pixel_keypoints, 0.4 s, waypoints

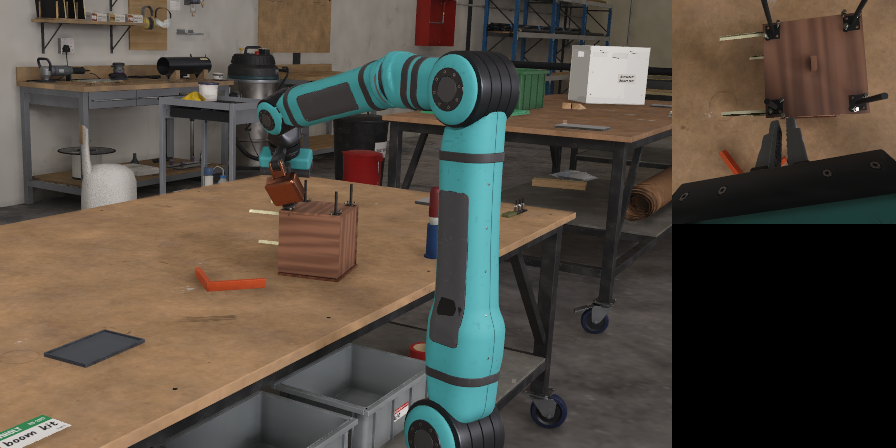R -106 -60 1996, 4 79 61, 99 7 -14, 8. Base. Camera 555, 3 -98 -21

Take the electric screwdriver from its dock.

R455375503444439505473445498 B500500500
